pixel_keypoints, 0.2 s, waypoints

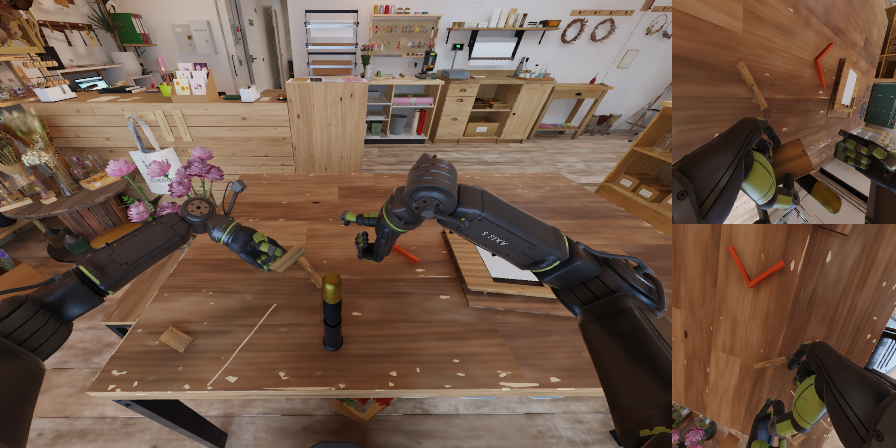R 29 20 496, -79 3 61, 46 69 56, 32, tips 16 14 108, 16 79 109, 6 44 74, -10 40 65, -22 39 59. L -102 79 507, 82 35 -44, -30 -39 -87, 28, tips 16 -18 107, 16 -77 108, 6 -45 63, -10 -42 56, -22 -42 51. Base. Head 0 38. Camera 546, 0 -78 -62

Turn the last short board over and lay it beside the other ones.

R564518516509499525517525516t500500500i500500500m500500500r500500499l500500500 L423522495459541514466548486t499494498i502507498m500500501r499500501l500500500 B500500500
